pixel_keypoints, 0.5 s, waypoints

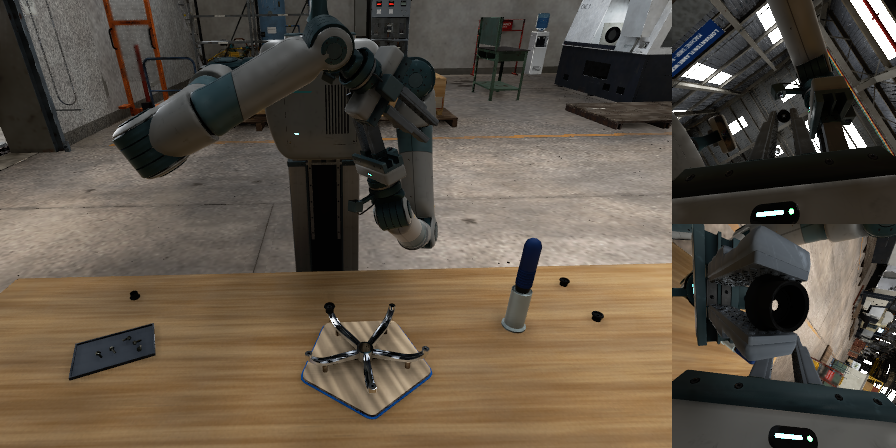R 175 -186 770, 73 38 58, 49 -87 -6, 26. L 41 -240 756, -33 -83 -45, 42 30 -86, 22. Camera 586, -1 -89 -46

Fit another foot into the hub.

R531283401564370411582328414 L562403507524341531519344521
